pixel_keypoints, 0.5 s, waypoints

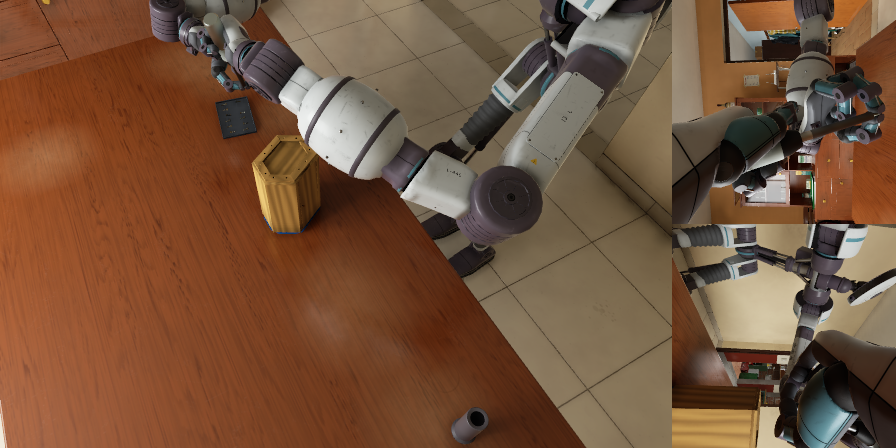R -208 -310 1118, 32 94 -13, 94 -33 -12, 0, tips 24 50 133, 28 66 135, 9 55 83. L -287 -345 997, -88 10 46, -3 96 -28, 0, tips 83 -118 97, 31 -51 97, 8 -43 81. Base. Camera 1008, 1 -55 -83

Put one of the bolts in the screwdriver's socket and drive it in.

R395228499t501502499i501497498m500500500 L406221498359253499360241499t499500501i500500494m500496493 B500500500
